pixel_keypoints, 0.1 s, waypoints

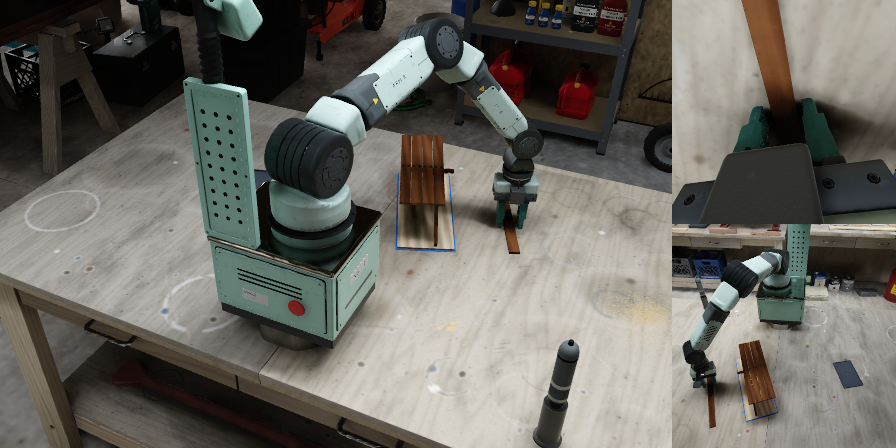R 413 -6 1699, 1 82 58, -100 -4 7, 37. Camera 1003, -1 -81 -58

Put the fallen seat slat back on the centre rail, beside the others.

R678432501
